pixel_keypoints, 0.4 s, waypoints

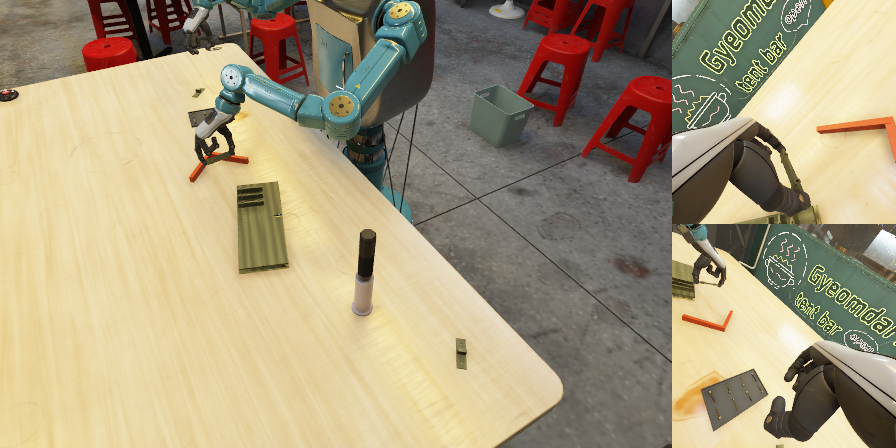R -442 -566 1467, 12 78 61, -67 52 -53, 15, tips 17 26 106, 17 68 107, 6 44 74. L -323 -186 1210, 9 73 67, 86 -39 31, 43, tips 15 -8 125, 15 -86 126, 7 -45 63. Base. Camera 833, 1 -71 -71

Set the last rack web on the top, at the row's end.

R355187501371242501363247501t500500500i500500500m500500499 L369339501389392499373401502t501490500i501510500m500500500 B509537472
